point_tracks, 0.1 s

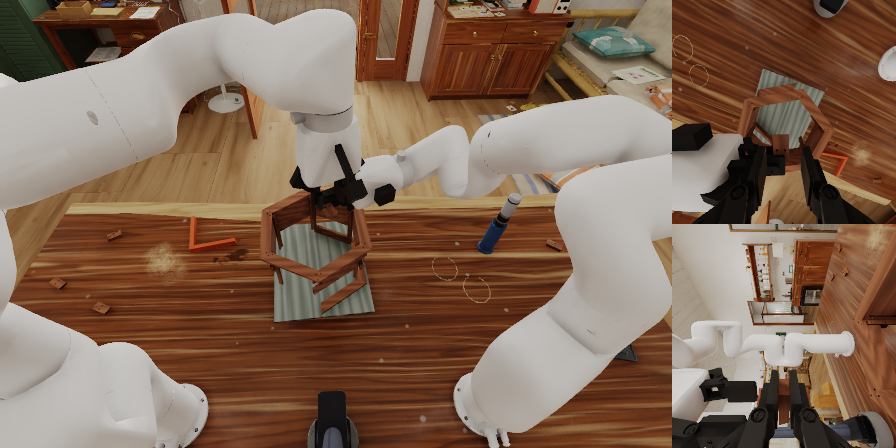R -9 -53 665, -89 36 -28, 1 63 77, 10. L -13 -58 591, 0 64 76, -89 34 -29, 36. Camera 804, 0 -64 -77
0: (380.5, 177.8, 0.700)
1: (330.3, 191.7, 0.654)
2: (330.7, 202.1, 0.677)
10: (326.4, 134.6, 0.499)
11: (313.5, 196.1, 0.583)
12: (341.5, 186.4, 0.599)

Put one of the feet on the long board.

0: (379.6, 176.1, 0.692)
1: (328.8, 191.1, 0.650)
2: (329.0, 198.1, 0.665)
10: (326.3, 134.6, 0.499)
11: (313.4, 196.1, 0.583)
12: (341.5, 186.3, 0.599)
